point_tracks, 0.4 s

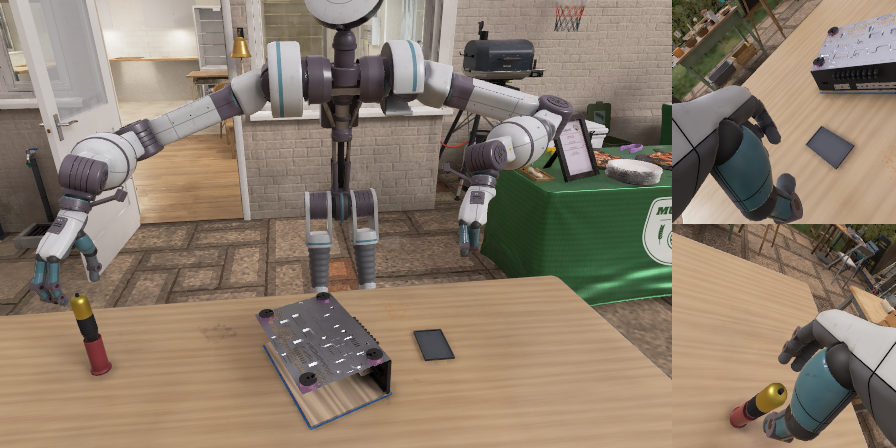R -585 139 991, 4 89 45, -37 43 -82, 72, tips 21 12 153, 34 104 154, 9 104 154. L 340 70 1153, 1 91 41, 30 -40 87, 28, tips 24 -25 133, 25 -92 135, 9 -54 93. Base. Camera 782, -1 -91 -42
0: (58.6, 238.0, 0.937)
1: (92.5, 274.0, 1.029)
2: (57.5, 296.2, 0.953)
3: (0.021, 0.012, 0.153)
4: (0.034, 0.104, 0.154)
5: (0.009, 0.104, 0.154)
10: (470.2, 207.4, 1.103)
11: (465.0, 245.6, 1.174)
12: (464.2, 253.9, 1.132)
13: (0.024, -0.025, 0.133)
14: (0.025, -0.092, 0.135)
15: (0.009, -0.054, 0.093)
base: (0.000, 0.000, 0.000)

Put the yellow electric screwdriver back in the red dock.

0: (55.3, 229.8, 0.929)
1: (91.4, 265.8, 1.024)
2: (52.8, 289.7, 0.942)
3: (0.021, 0.008, 0.153)
4: (0.034, 0.108, 0.154)
5: (0.009, 0.108, 0.154)
10: (470.1, 207.4, 1.103)
11: (465.0, 245.6, 1.174)
12: (464.1, 254.0, 1.131)
13: (0.024, -0.024, 0.133)
14: (0.024, -0.092, 0.135)
